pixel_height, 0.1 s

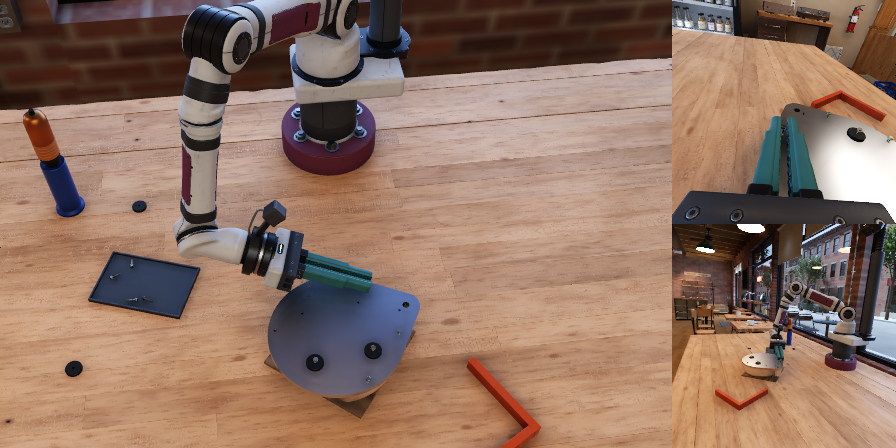R 40 873 622, 95 27 -12, -10 -6 -99, 6. Camera 954, 0 77 64, 100 0 0

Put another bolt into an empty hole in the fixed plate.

R362280080500500500501
